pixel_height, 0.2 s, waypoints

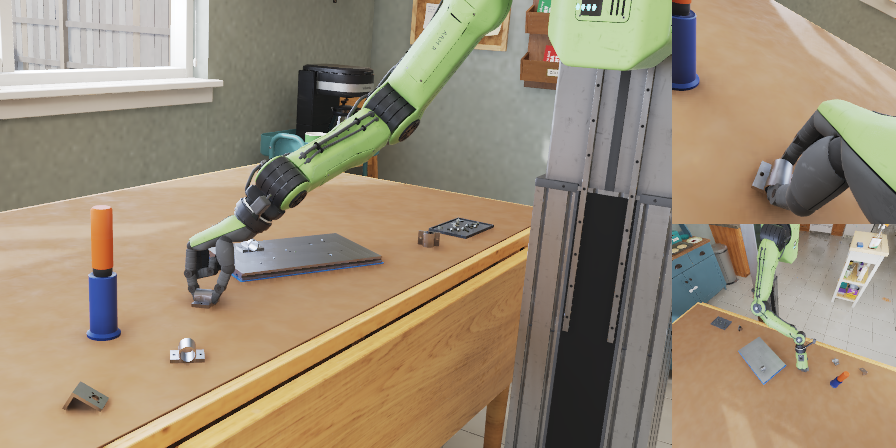R -188 450 1238, -6 98 -20, -96 -1 28, 5, tips 16 32 124, 16 60 126, 7 44 64, -10 42 57. Base. Camera 466, 1 25 97, 100 -5 0

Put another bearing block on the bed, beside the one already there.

R205291018500500500495t500512497i502485495m500501499r500501499 B500500500
